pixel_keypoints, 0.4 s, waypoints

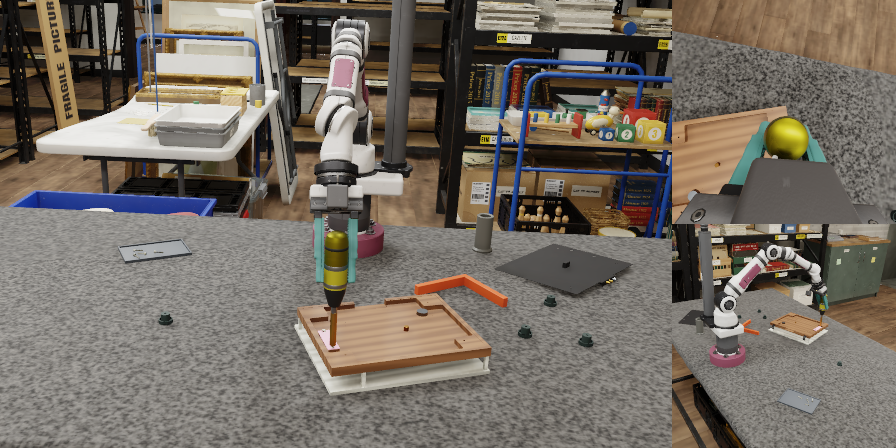R -1 79 1096, -1 99 -14, -100 -2 -6, 37. Camera 608, 4 -94 -33

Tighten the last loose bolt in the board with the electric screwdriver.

R501460501505575499492574502
